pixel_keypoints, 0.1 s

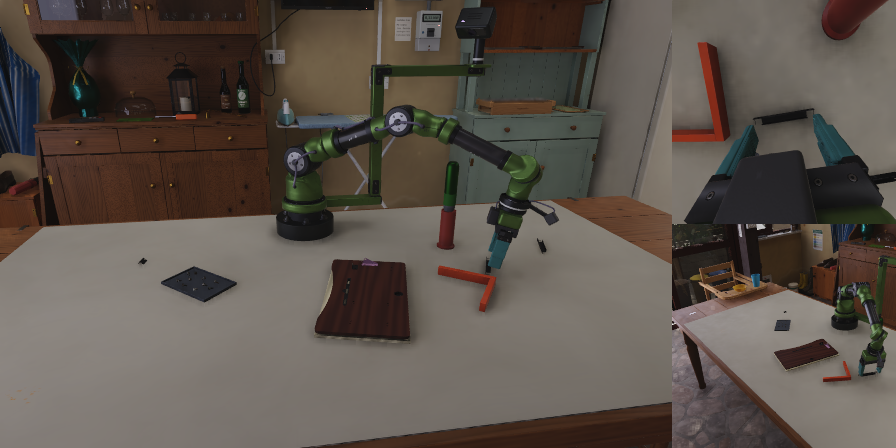R 391 76 1111, -17 90 40, 31 -34 89, 80. Camera 507, 0 -93 -36

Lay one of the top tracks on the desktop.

R673483503657561503657537503
